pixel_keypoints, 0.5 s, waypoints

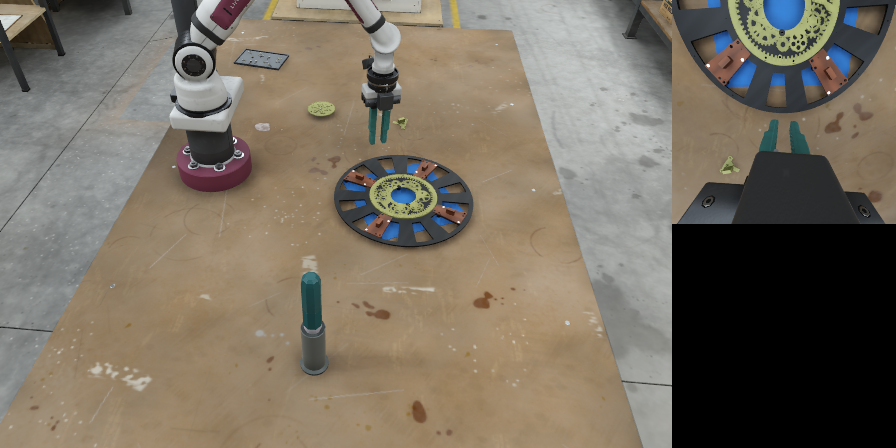R 100 -205 1291, -1 74 68, -97 15 -18, 17. Camera 1563, 0 -72 -69

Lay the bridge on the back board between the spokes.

R560273551564342540547335557
